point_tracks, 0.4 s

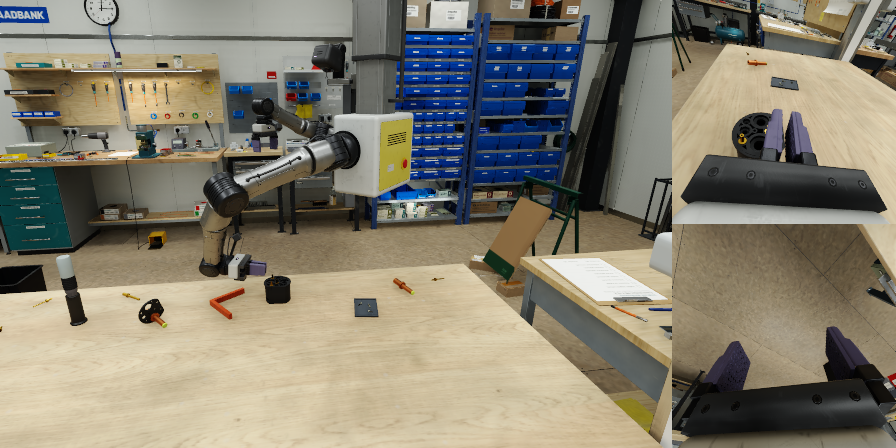R -308 -332 1703, 1 95 32, -55 27 -79, 94. L -250 152 1323, 99 10 -3, -7 32 -95, 9. Base. Camera 689, -1 -95 -32
0: (262.8, 118.6, 1.665)
1: (273.4, 145.5, 1.748)
2: (255.3, 148.4, 1.658)
10: (226.5, 264.0, 1.327)
11: (260.3, 269.6, 1.309)
12: (262.3, 266.0, 1.337)
base: (0.000, 0.000, 0.000)

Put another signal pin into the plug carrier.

0: (262.8, 118.5, 1.665)
1: (273.4, 145.5, 1.748)
2: (255.3, 148.4, 1.658)
10: (222.8, 261.6, 1.326)
11: (256.5, 267.1, 1.308)
12: (258.7, 263.5, 1.336)
